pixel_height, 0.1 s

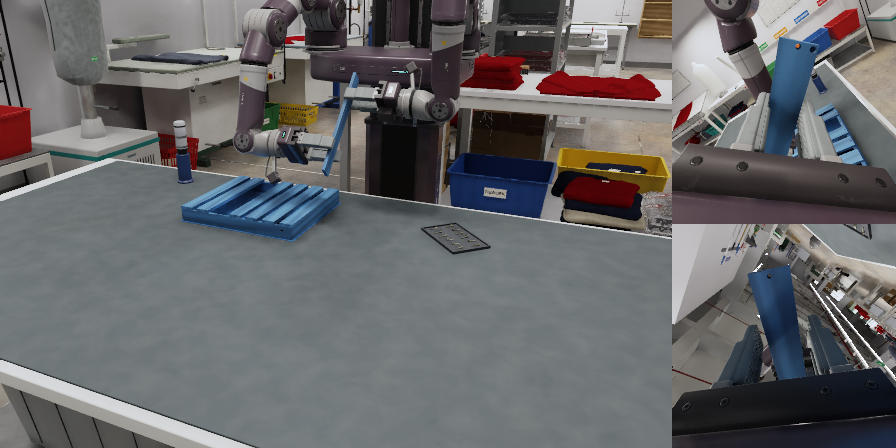R -9 343 1289, 92 0 -39, 28 71 65, 50. L 38 242 1377, -92 0 39, 28 70 65, 32. Base. Camera 532, 0 38 92, 100 0 0

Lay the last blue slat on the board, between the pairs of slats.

R331149189500500500472 L351098290500500500490
